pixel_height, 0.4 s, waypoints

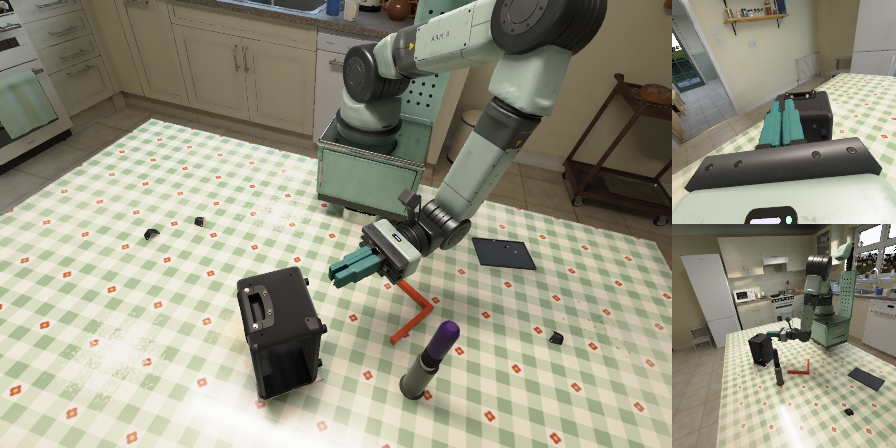R 42 408 306, -84 3 -54, -55 -1 84, 6. Camera 651, 6 70 71, 100 -9 0

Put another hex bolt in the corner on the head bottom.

R295272243500500500494
